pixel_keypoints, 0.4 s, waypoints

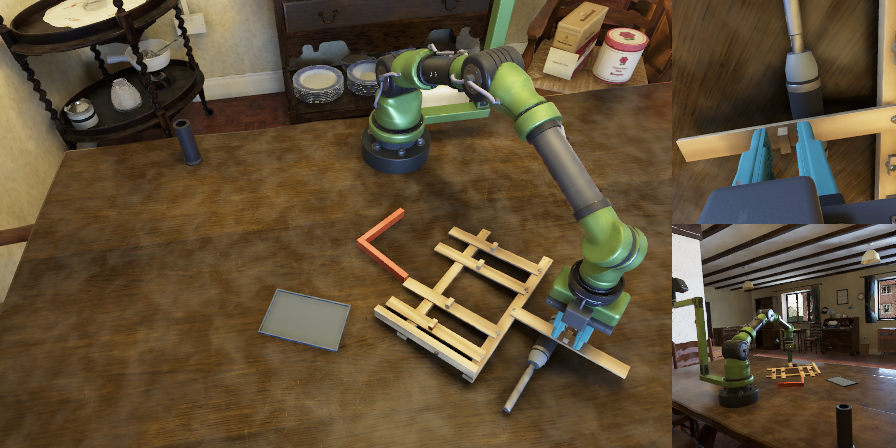R 383 179 753, 10 70 71, -75 -41 51, 24. Camera 1508, -4 -67 -74

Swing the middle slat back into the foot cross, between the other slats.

R754587482
